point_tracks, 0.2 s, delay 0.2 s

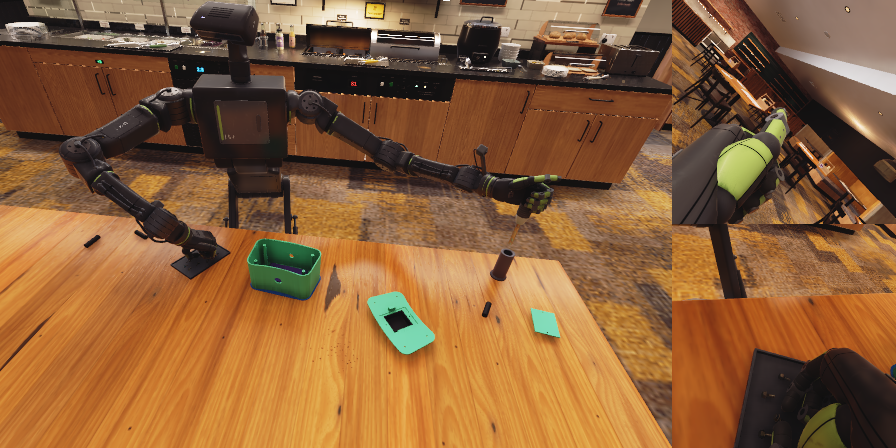R -419 102 1087, -24 72 65, 78 -26 57, 2, tips 18 34 106, 18 60 108, 6 43 74, -10 40 66, -22 39 59. L 506 -48 857, 11 57 -82, -99 17 -2, 0, tips 54 -100 78, 22 -46 80, 5 -40 77, -11 -37 76, -29 -48 79. Base. Camera 748, 5 -80 -59
0: (199.4, 228.4, 1.009)
1: (196.4, 257.1, 1.081)
2: (203.5, 254.9, 1.094)
3: (0.018, 0.034, 0.106)
4: (0.018, 0.060, 0.108)
5: (0.006, 0.043, 0.074)
6: (-0.010, 0.040, 0.066)
7: (-0.022, 0.039, 0.059)
10: (516.1, 180.5, 0.954)
11: (538.4, 204.2, 0.856)
12: (546.3, 202.8, 0.857)
13: (0.054, -0.100, 0.078)
14: (0.022, -0.046, 0.080)
15: (0.005, -0.040, 0.077)
16: (-0.011, -0.037, 0.076)
17: (-0.029, -0.048, 0.079)
base: (0.000, 0.000, 0.000)

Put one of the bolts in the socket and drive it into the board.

0: (199.6, 229.1, 1.010)
1: (196.5, 257.8, 1.082)
2: (203.8, 255.5, 1.095)
3: (0.017, 0.034, 0.106)
4: (0.018, 0.060, 0.107)
7: (-0.021, 0.039, 0.059)
10: (516.1, 180.1, 0.954)
11: (538.3, 204.0, 0.856)
12: (546.3, 202.6, 0.857)
13: (0.055, -0.100, 0.078)
14: (0.022, -0.046, 0.076)
15: (0.005, -0.041, 0.073)
16: (-0.011, -0.038, 0.073)
17: (-0.029, -0.048, 0.077)
